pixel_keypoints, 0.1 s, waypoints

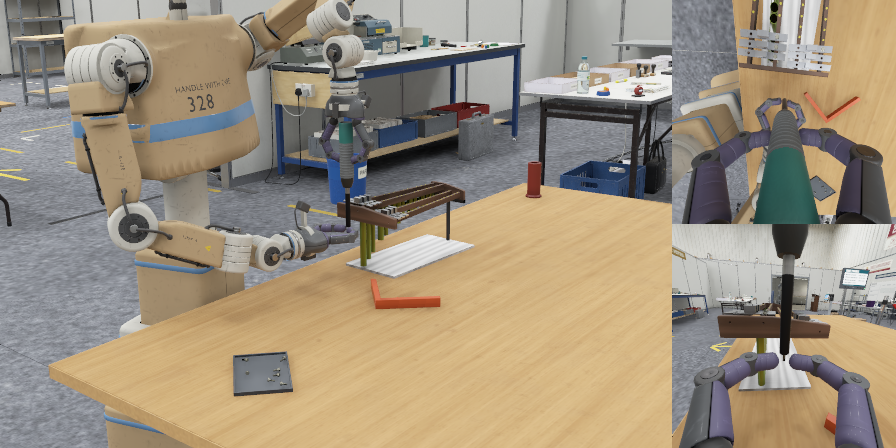R 29 11 1885, 76 -21 62, 65 19 -73, 10, tips 0 -14 130, 0 13 130. L 22 -129 1843, 3 96 27, 81 14 -56, 24, tips 0 22 130, 0 -19 130. Base. Camera 640, -3 -96 -27

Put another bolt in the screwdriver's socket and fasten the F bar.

R470523500507504501518508499t500500500i500500500 L508320499514405501504403497t500487493i500521488 B500500500
